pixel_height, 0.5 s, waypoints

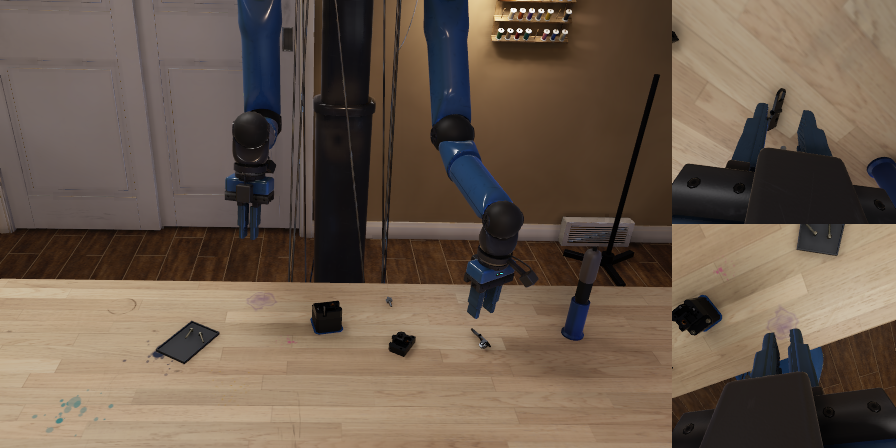R -171 680 1195, -4 98 -20, -98 0 19, 14. L 335 803 1106, -4 100 6, 86 1 51, 33. Base. Camera 877, 1 48 88, 100 -3 0

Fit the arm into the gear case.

R248231198 L476317048502506501500 B500500500
